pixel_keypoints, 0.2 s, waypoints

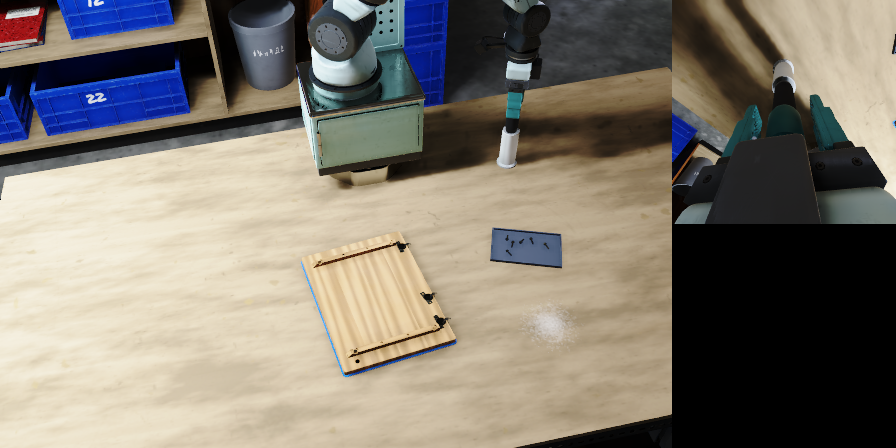R 405 -273 1634, 7 70 71, -25 70 -67, 62. Camera 1173, -6 -70 -71

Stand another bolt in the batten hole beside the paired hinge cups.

R683235488679290489675320489
